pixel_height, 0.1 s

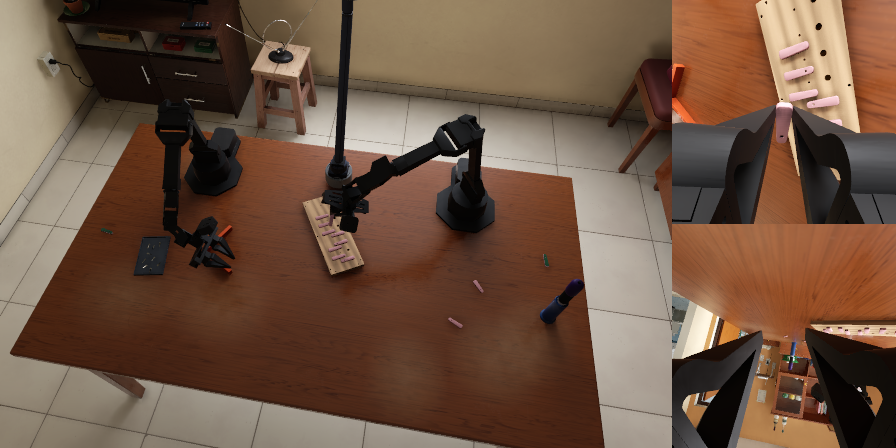R -336 1273 710, 79 56 -26, 17 22 96, 35. L -19 1263 875, -42 90 13, 91 42 2, 12. Camera 1395, -1 83 55, 100 1 0

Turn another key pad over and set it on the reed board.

R214262112501502511496 L333212119485525497490
